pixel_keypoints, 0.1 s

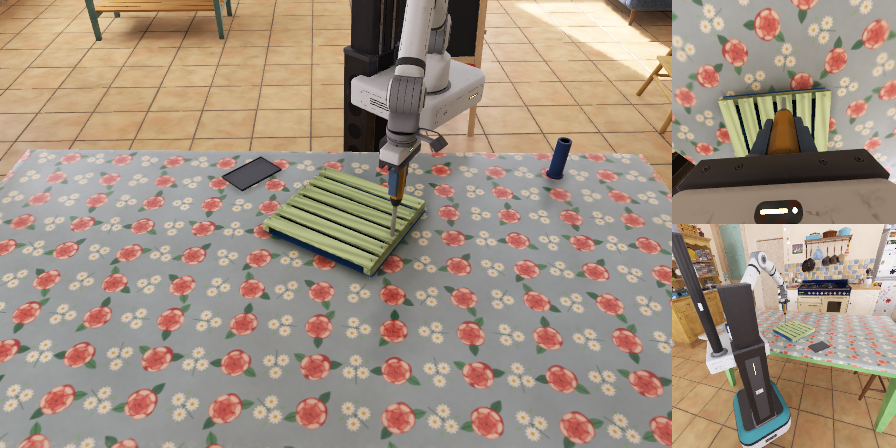R 138 -85 1239, -1 77 64, -53 54 -65, 29. Base. Camera 1672, 0 -77 -64

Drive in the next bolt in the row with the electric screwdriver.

R563378504563440498557450508 B500500500
